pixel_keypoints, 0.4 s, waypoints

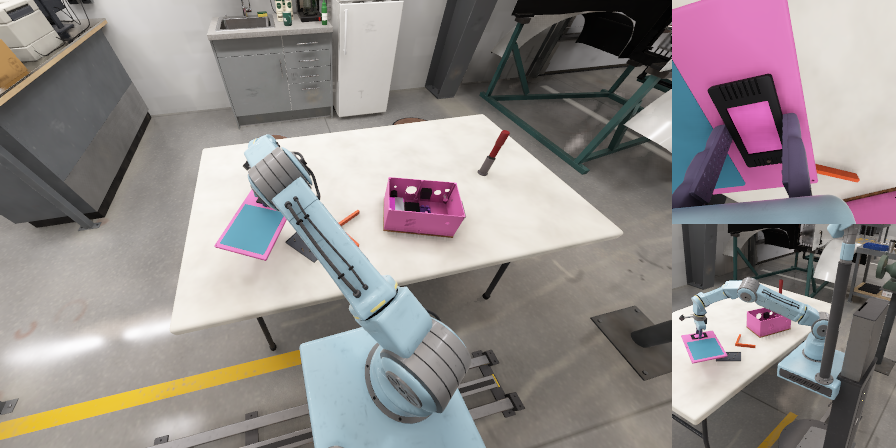R -237 -114 914, -12 55 83, 28 -78 56, 48. Base. Camera 1560, 0 -63 -78

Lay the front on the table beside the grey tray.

R417457538419496537426479530
